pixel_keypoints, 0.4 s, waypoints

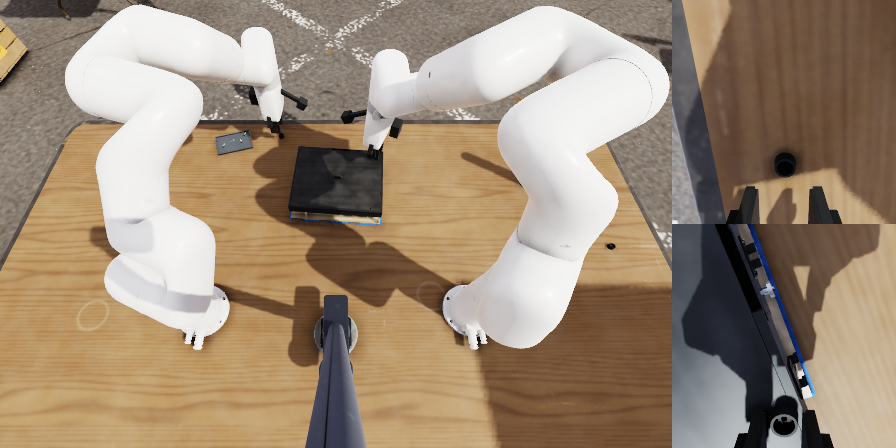R 115 -217 888, 0 45 89, 43 -81 41, 22. L -190 -322 978, 0 45 89, -8 89 -45, 30. Head 0 63. Camera 788, 0 -45 -89

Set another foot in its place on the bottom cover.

R545329475 L432300500 E499500
